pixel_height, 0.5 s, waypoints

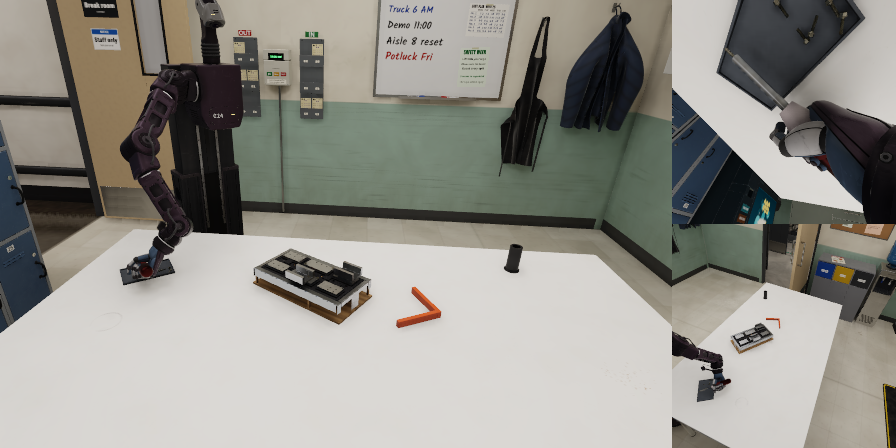R -593 611 1006, -87 6 -49, 11 99 -7, 0, tips 30 53 86, 16 29 60, 5 27 60, -7 24 57, -18 24 56. Base. Camera 671, 1 41 91, 100 -2 0

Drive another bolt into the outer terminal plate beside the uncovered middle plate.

R134268069499492492500t499502499i502510486m499511490r498511489l499511481 B500500500
